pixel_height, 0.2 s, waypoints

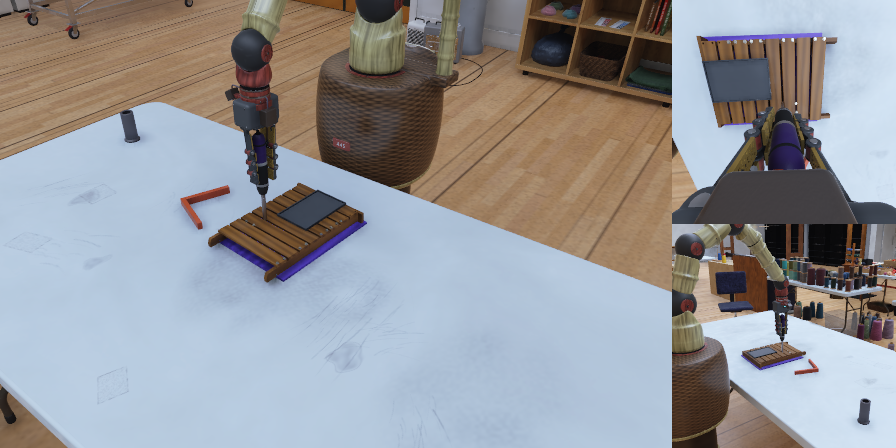R -170 661 1141, 0 100 -4, -65 -3 -76, 29. Base. Camera 828, 0 58 82, 100 0 0

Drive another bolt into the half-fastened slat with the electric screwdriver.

R261172165500500500471
